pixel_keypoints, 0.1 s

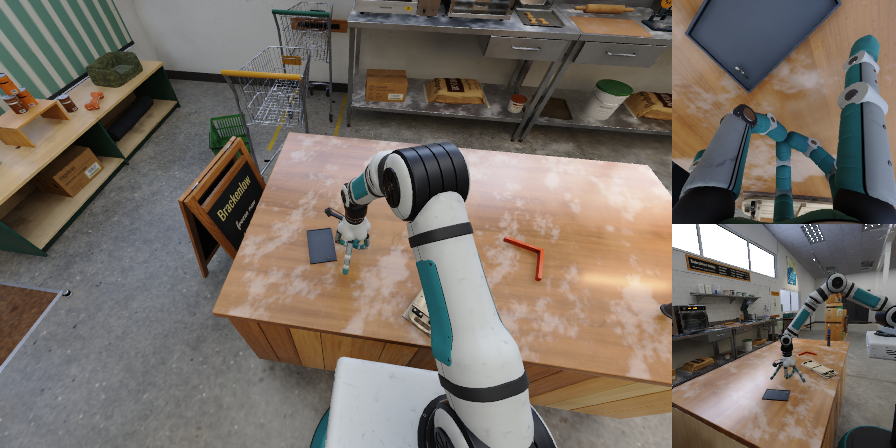R 58 75 1015, 1 63 78, 100 -5 3, 2, tips 0 -8 131, 102 -33 138, 7 8 132, -6 7 132, -103 -34 137. Base. Camera 900, 0 -62 -78

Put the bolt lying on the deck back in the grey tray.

R501494511500527511503527511t500500500i504499497m499500499r501500499l500500500 B500500500
